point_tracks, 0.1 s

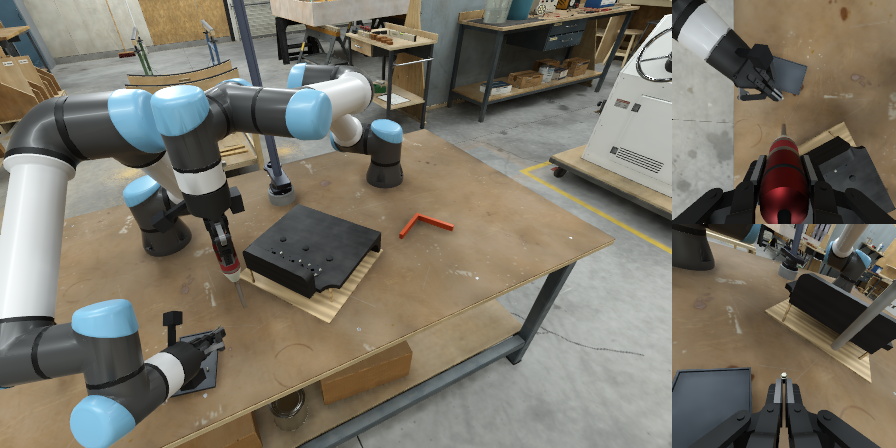R -267 249 739, 23 -10 97, 92 -29 -25, 2. L -219 48 652, 2 78 62, -47 -55 69, 37. Camera 724, -5 -78 -63
0: (177.2, 363.0, 0.623)
1: (210.4, 336.4, 0.742)
2: (218.8, 334.4, 0.736)
10: (207.2, 196.6, 0.577)
11: (219.7, 239.2, 0.671)
12: (226.6, 256.6, 0.632)

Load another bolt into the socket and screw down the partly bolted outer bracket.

0: (175.8, 366.2, 0.627)
1: (212.3, 334.8, 0.743)
2: (220.4, 334.3, 0.736)
10: (207.0, 195.9, 0.576)
11: (220.1, 240.1, 0.667)
12: (225.8, 254.4, 0.635)
